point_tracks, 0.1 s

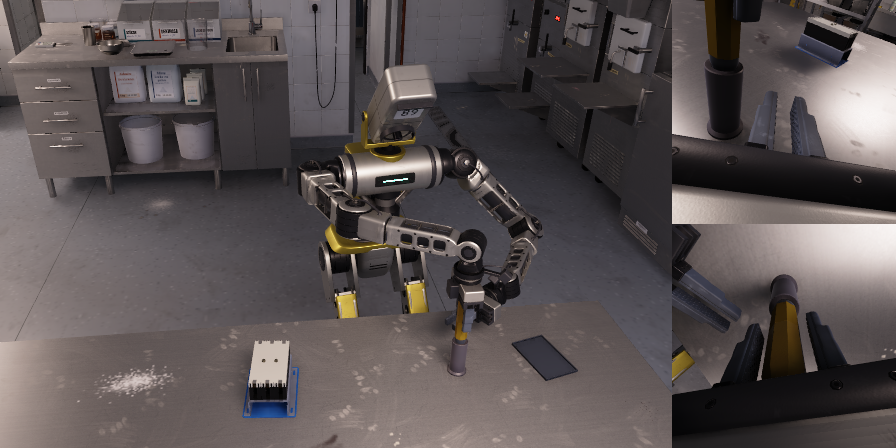R 307 232 1520, 1 87 48, 11 48 -87, 44. L 300 253 1623, -80 41 -44, -59 -40 70, 15. Base. Camera 1864, 0 -87 -49
0: (466.9, 277.7, 1.462)
1: (458.8, 311.3, 1.548)
2: (466.3, 327.5, 1.492)
10: (484.2, 299.7, 1.676)
11: (447.0, 318.1, 1.635)
12: (456.9, 325.1, 1.610)
base: (0.000, 0.000, 0.000)

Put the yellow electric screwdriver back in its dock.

0: (467.0, 277.8, 1.462)
1: (458.9, 311.3, 1.548)
2: (466.4, 327.6, 1.493)
